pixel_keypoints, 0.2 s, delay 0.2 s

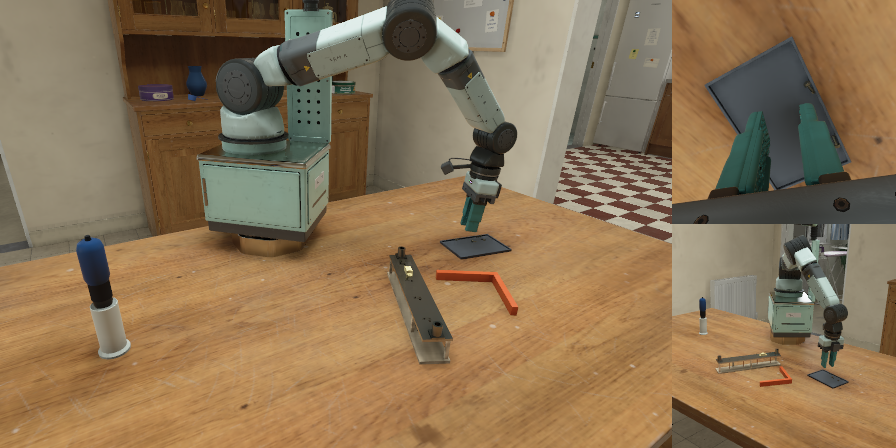R 334 -1 1043, -13 91 39, -3 -40 92, 27. Camera 472, 2 -92 -40

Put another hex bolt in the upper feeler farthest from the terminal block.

R645440524636512522628501521
